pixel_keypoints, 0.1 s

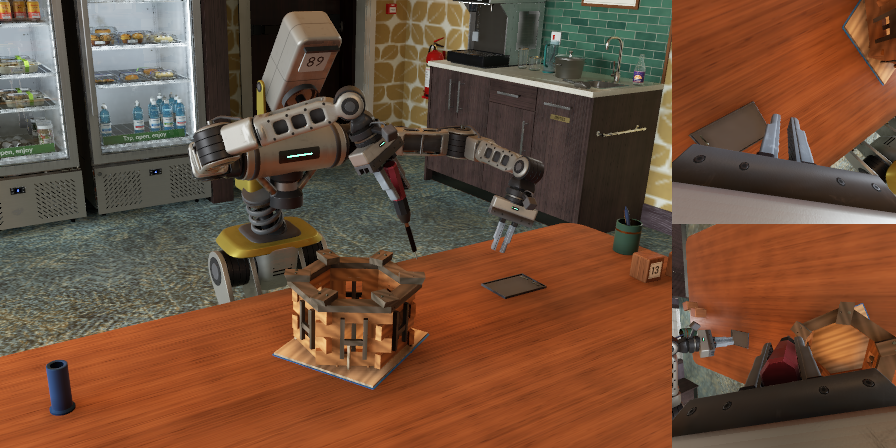R 131 -73 1506, 50 81 31, -61 58 -54, 30. L 419 58 1851, -32 93 14, -94 -33 5, 12. Base. Camera 827, 1 -94 -34

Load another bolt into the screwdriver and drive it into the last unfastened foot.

R539364482564441471556447482 L685474512666537514678540518 B500500500
